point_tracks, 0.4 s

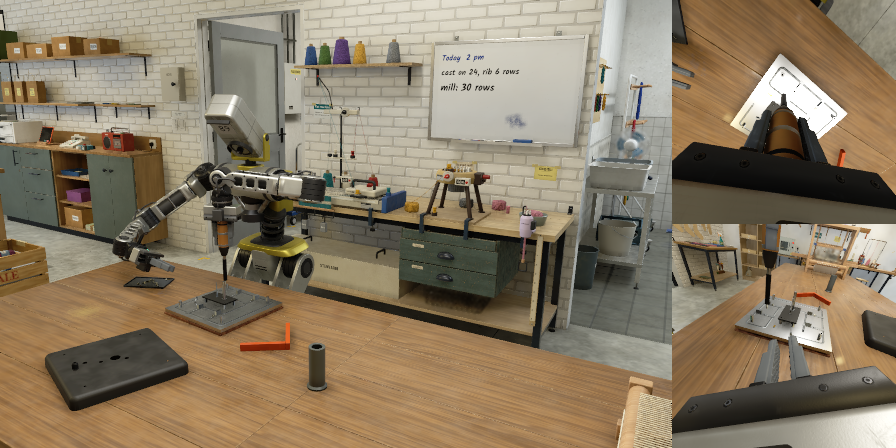R -558 146 1793, 88 33 -35, -31 -15 -94, 14. L -362 57 1734, -1 97 23, 98 5 -19, 36. Base. Camera 666, 0 -97 -24
0: (140.7, 254.2, 1.834)
1: (170.9, 267.3, 1.809)
2: (164.7, 266.5, 1.776)
10: (221.3, 204.2, 1.706)
11: (231.0, 241.1, 1.729)
12: (214.8, 240.1, 1.740)
base: (0.000, 0.000, 0.000)

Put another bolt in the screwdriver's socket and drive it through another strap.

0: (139.0, 252.0, 1.833)
1: (169.3, 268.2, 1.819)
2: (165.3, 265.4, 1.787)
10: (230.4, 212.5, 1.712)
11: (234.9, 248.9, 1.738)
12: (229.1, 248.5, 1.742)
